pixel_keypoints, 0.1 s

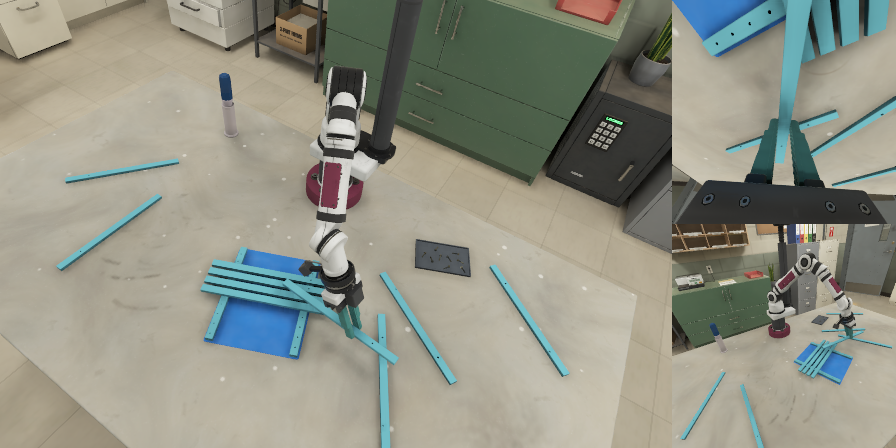R 38 226 915, 21 79 57, 61 -56 56, 17. Camera 902, 9 -65 -75

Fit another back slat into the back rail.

R478586504490648513495637504
